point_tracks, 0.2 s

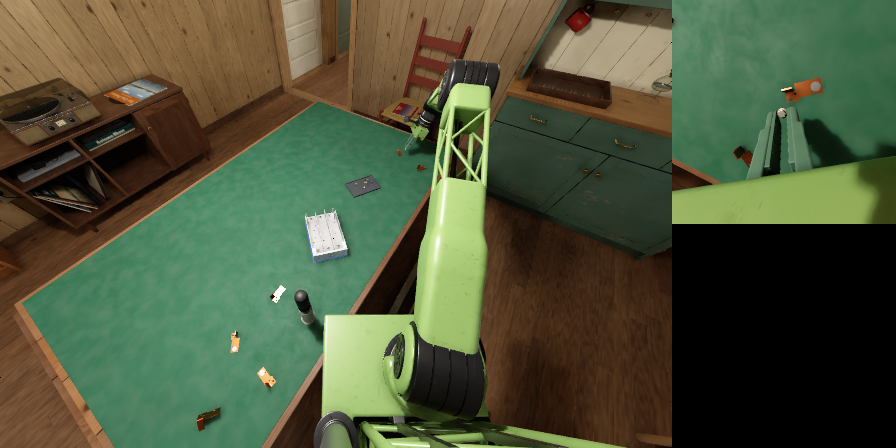R 368 -394 1232, -35 61 71, 1 -75 66, 10. Base. Head 0 54. Camera 815, 0 -59 -81
0: (419.1, 127.0, 1.147)
1: (405.8, 149.3, 1.222)
2: (404.8, 146.2, 1.242)
base: (0.000, 0.000, 0.000)
head: (-0.001, 0.944)

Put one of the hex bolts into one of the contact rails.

0: (417.1, 129.5, 1.163)
1: (404.0, 150.8, 1.241)
2: (403.3, 148.8, 1.254)
